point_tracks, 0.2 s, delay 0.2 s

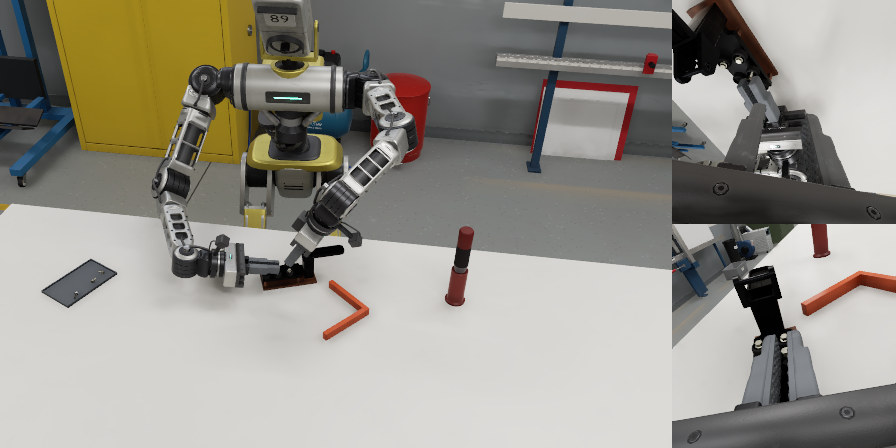R -148 103 1553, 97 7 24, 15 58 -80, 8. L -92 70 1444, -48 58 66, -40 53 -75, 32. Base. Camera 1055, 2 -81 -59
0: (222.8, 263.0, 1.524)
1: (272.8, 262.2, 1.564)
2: (273.8, 269.6, 1.542)
10: (318.4, 223.4, 1.364)
11: (288.4, 260.9, 1.425)
12: (298.7, 247.8, 1.463)
base: (0.000, 0.000, 0.000)

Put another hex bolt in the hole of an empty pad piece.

0: (221.7, 262.9, 1.525)
1: (271.9, 263.1, 1.562)
2: (272.5, 268.4, 1.546)
10: (318.4, 223.3, 1.364)
11: (288.4, 260.9, 1.425)
12: (298.7, 247.7, 1.463)
